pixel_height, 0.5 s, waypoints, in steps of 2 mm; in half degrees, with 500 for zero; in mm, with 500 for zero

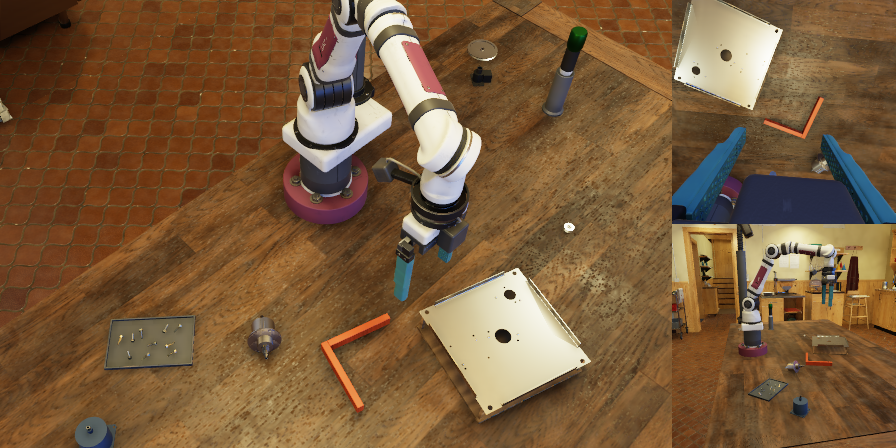R 135 818 545, 0 100 0, -72 0 -70, 80. Camera 1880, 1 79 61, 100 -2 0

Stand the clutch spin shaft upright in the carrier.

R416271526508509494500
